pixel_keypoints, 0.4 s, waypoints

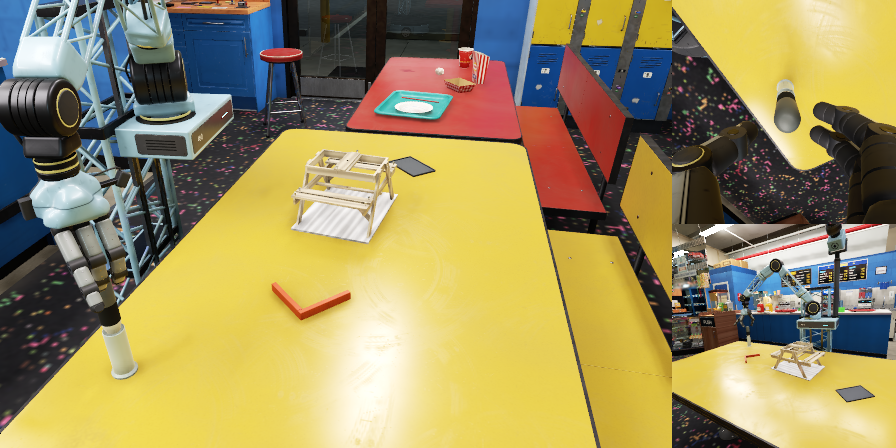R -417 76 872, 1 87 49, 68 35 -65, 62, tips 0 -43 176, 30 42 178, 0 42 178, -30 125 157. Base. Camera 729, -1 -87 -49

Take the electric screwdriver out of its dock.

R250549557258617554277651554t500500500i500500500m500500500r500500500 B500500500
